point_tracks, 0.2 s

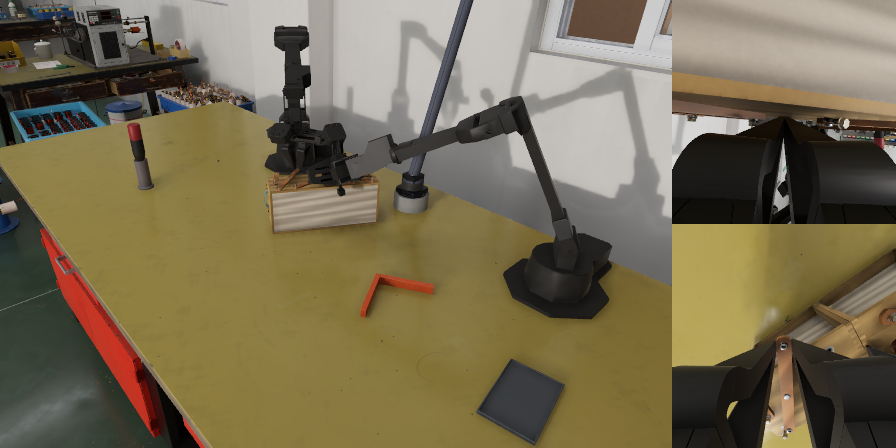R -105 -155 1302, 0 88 48, 94 16 -30, 12. L -32 -130 1273, -38 -1 93, -91 22 -36, 0. Camera 664, 1 -86 -50
0: (294.6, 122.5, 1.245)
1: (290.9, 165.1, 1.307)
2: (301.8, 166.6, 1.298)
10: (340.3, 169.6, 1.162)
11: (319.3, 174.4, 1.269)
12: (326.2, 173.0, 1.276)

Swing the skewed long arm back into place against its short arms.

0: (294.7, 123.1, 1.247)
1: (292.7, 166.0, 1.307)
2: (300.2, 167.0, 1.300)
10: (340.3, 169.7, 1.161)
11: (319.3, 174.4, 1.269)
12: (326.3, 173.1, 1.276)
